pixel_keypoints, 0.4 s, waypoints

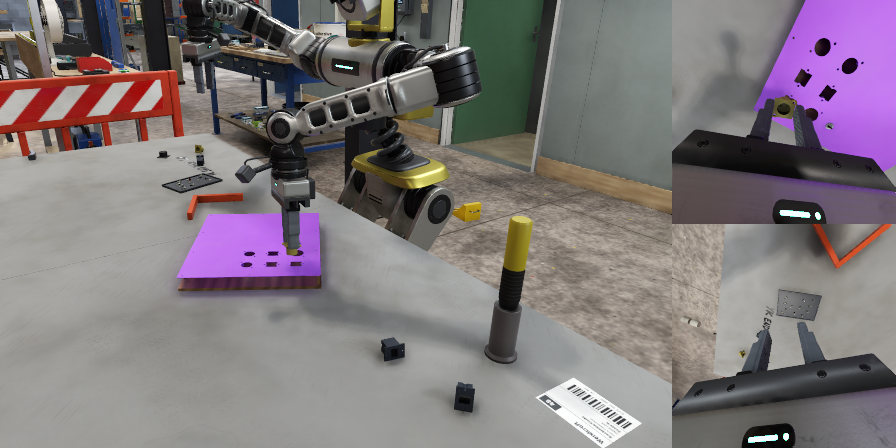R -357 -376 1398, -2 87 49, -34 45 -82, 38. L -84 29 956, 1 96 28, -31 -26 91, 28. Base. Camera 485, 0 -92 -39

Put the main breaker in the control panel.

R362268561375325557359333566 L415414547419502534417509543 B500500500
